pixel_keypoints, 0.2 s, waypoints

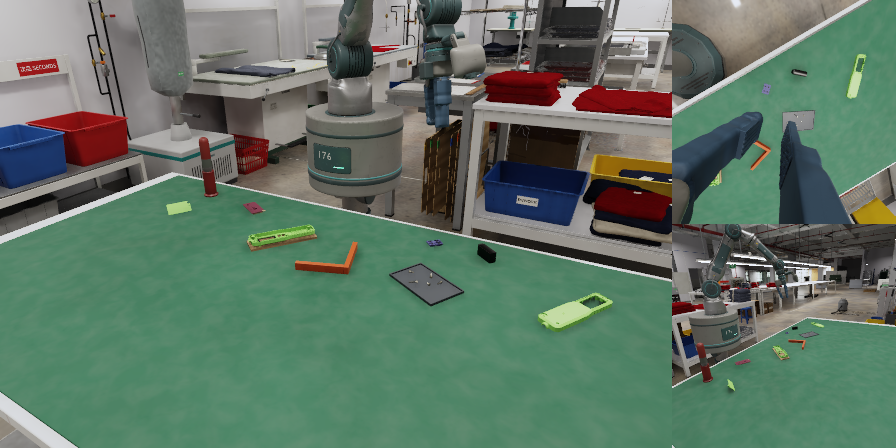R 246 -239 1102, 7 97 23, 22 21 -95, 28. Base. Camera 588, -2 -90 -43

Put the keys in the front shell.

R609267495605348494615348494 B500500500
